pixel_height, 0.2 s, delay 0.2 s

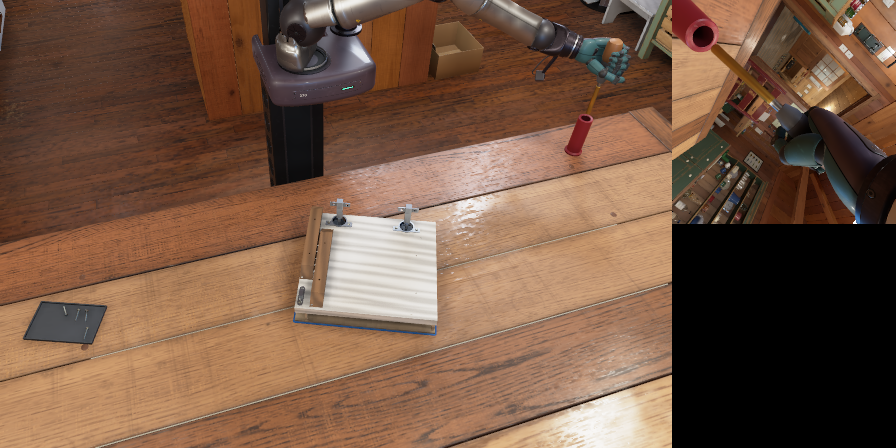R 719 807 1233, 54 4 -84, 82 20 53, 0, tips 35 63 103, 20 37 69, 5 35 70, -9 28 69, -21 28 69. Base. Camera 1087, 1 74 68, 100 -1 0

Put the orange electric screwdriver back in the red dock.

R624080269501500500500t499502499i500507487m499508486r498514482l499513478
